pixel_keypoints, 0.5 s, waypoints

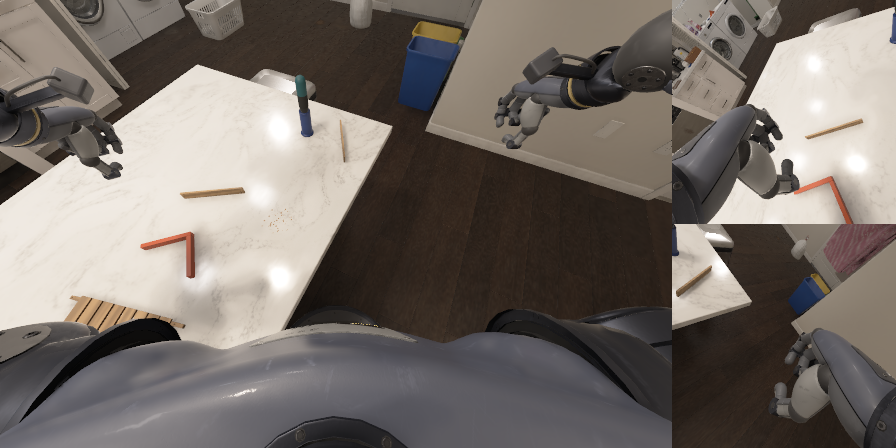R 331 -178 450, 0 47 88, 4 -88 47, 17, tips 17 25 107, 17 69 108, 7 44 74, -10 40 66, -22 39 59. L -399 -114 417, 0 47 88, 37 82 -44, 18, tips 17 -24 106, 17 -70 108, 6 -44 74, -10 -40 66, -22 -39 59. Base. Camera 590, 0 -46 -89

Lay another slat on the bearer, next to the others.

R722278483672383487667363488t500499500i500500500m500500499r500500500l500500500 L224308517294412510295389516t500500501i500499501m500500500r500500499l500500500 B617515649
